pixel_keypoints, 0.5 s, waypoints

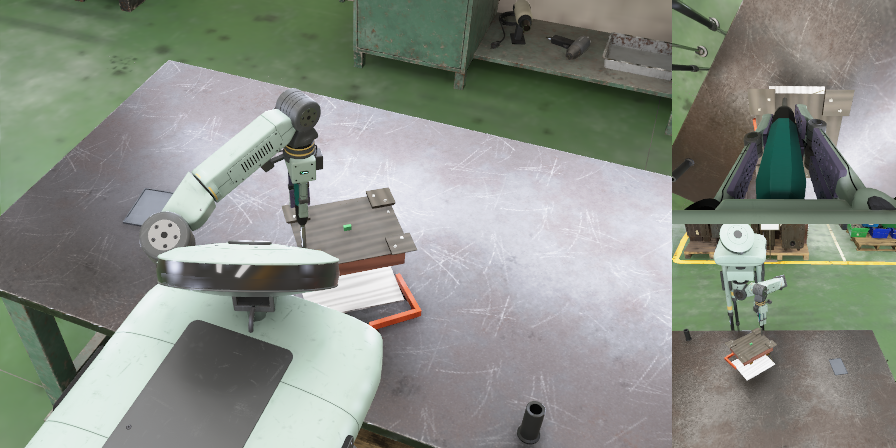R -76 -43 1690, 0 75 66, -24 -64 73, 27. Base. Camera 1448, -1 -73 -69

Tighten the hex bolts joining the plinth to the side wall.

R462403499465473505464464493
